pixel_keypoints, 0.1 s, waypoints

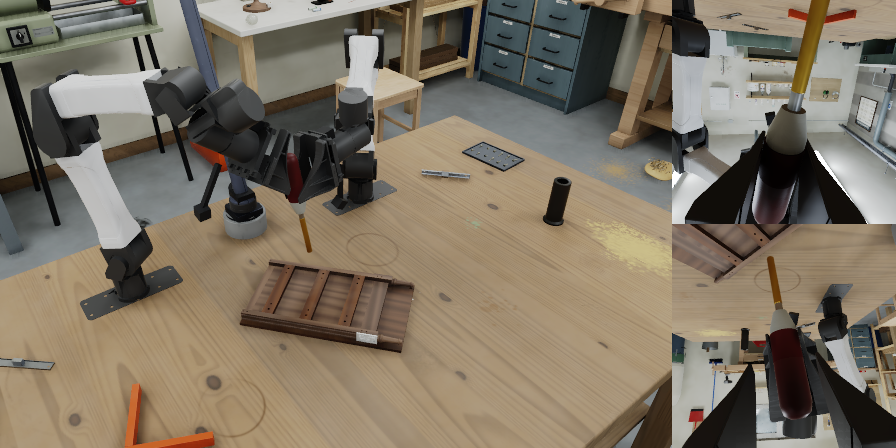R -112 -68 1021, 60 23 76, -71 -29 65, 58. L -75 -53 1069, -69 50 -52, 70 28 -66, 35. Camera 782, -2 -82 -58

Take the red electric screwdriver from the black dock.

R391409502454447504428433500 L503414501468461502452451498
